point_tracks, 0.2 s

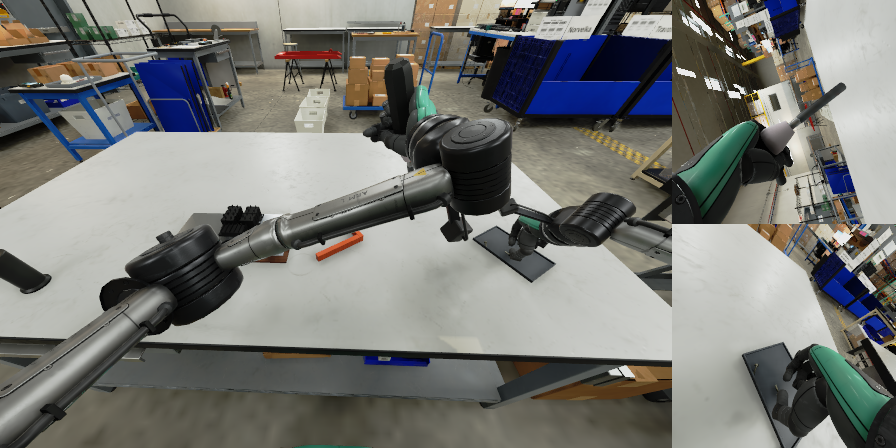R 419 64 535, 2 72 70, 45 -63 63, 5, tips 17 32 106, 18 62 108, 7 44 74, -10 40 66, -22 39 59. L 64 -152 381, -67 -25 70, -66 63 -40, 0, tips 15 -62 116, 21 -47 118, 3 -29 113, -9 -36 73, -23 -36 70. Base. Head 2 29. Camera 433, -1 -73 -69
0: (541.2, 211.8, 0.452)
1: (510.3, 253.4, 0.527)
2: (509.9, 245.9, 0.544)
3: (0.017, 0.032, 0.106)
4: (0.018, 0.062, 0.108)
5: (0.007, 0.044, 0.074)
6: (-0.010, 0.040, 0.066)
7: (-0.022, 0.039, 0.059)
10: (444.2, 131.5, 0.297)
11: (369.3, 136.4, 0.377)
12: (376.3, 130.8, 0.385)
13: (0.015, -0.062, 0.116)
14: (0.021, -0.047, 0.118)
15: (0.003, -0.029, 0.113)
16: (-0.009, -0.036, 0.073)
17: (-0.023, -0.036, 0.070)
base: (0.000, 0.000, 0.000)
head: (0.027, 0.505)

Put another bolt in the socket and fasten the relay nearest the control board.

0: (541.9, 211.6, 0.452)
1: (511.4, 253.4, 0.527)
2: (508.9, 245.5, 0.544)
5: (0.007, 0.044, 0.073)
7: (-0.021, 0.040, 0.059)
10: (444.7, 130.3, 0.296)
11: (369.4, 136.1, 0.375)
12: (376.6, 130.3, 0.384)
13: (0.026, -0.075, 0.108)
14: (0.019, -0.036, 0.112)
15: (0.003, -0.027, 0.111)
16: (-0.009, -0.039, 0.065)
17: (-0.021, -0.039, 0.059)
